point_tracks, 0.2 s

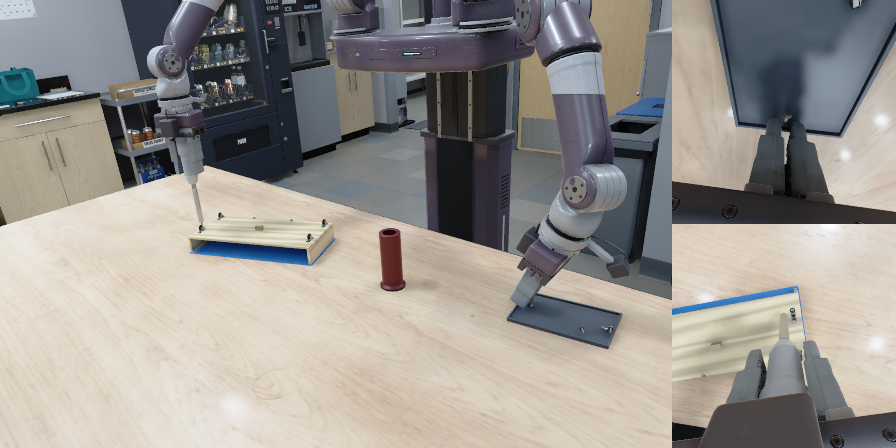R -323 -124 1118, 10 92 38, -92 -6 38, 35. L 310 118 840, -20 75 63, -68 35 -64, 8. Base. Camera 487, -10 -92 -39
0: (176.7, 112.2, 1.073)
1: (198.7, 167.1, 1.108)
2: (178.2, 166.6, 1.129)
10: (556.5, 241.6, 0.764)
11: (518.3, 298.4, 0.831)
12: (525.9, 290.9, 0.849)
base: (0.000, 0.000, 0.000)

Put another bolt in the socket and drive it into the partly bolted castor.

0: (176.7, 111.8, 1.073)
1: (192.0, 166.6, 1.114)
2: (184.6, 166.4, 1.122)
10: (557.0, 243.6, 0.765)
11: (518.8, 300.4, 0.831)
12: (526.5, 292.6, 0.849)
